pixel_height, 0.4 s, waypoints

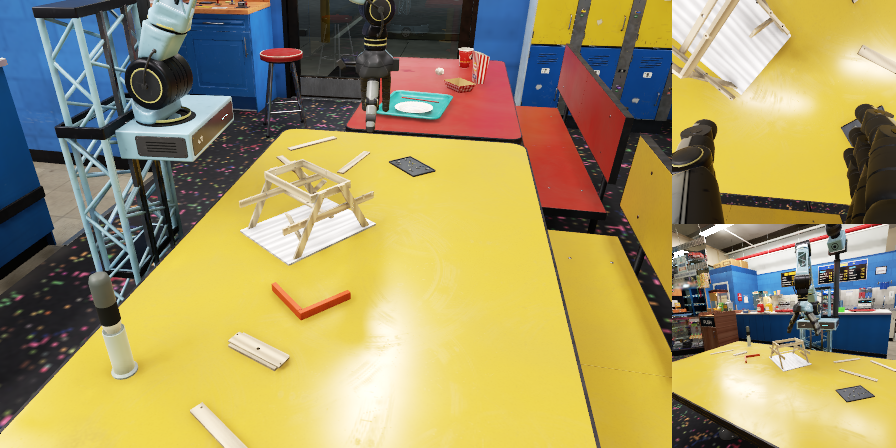R 100 447 1417, -1 100 0, 14 0 99, 152, tips 0 -92 176, 30 90 178, 0 90 178, -30 90 178. Base. Camera 729, 0 49 87, 100 1 0

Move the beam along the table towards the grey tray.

R366116276500508500495t500510504i500495502m500495502r500495502 B500500500
